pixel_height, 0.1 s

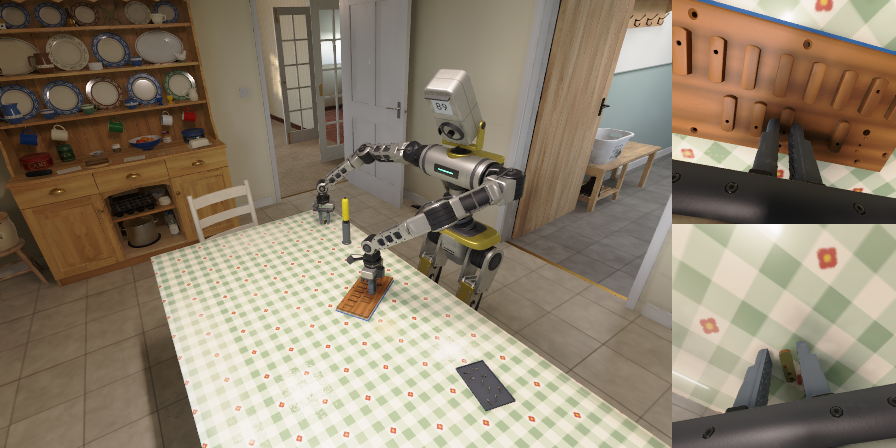R -104 922 1758, 0 100 0, -98 0 21, 28. L 101 902 1132, 2 100 0, 46 0 89, 11. Base. Camera 936, -2 47 88, 100 5 0

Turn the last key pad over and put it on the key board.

R324221015500500500472 L372290030500500500489 B500500500
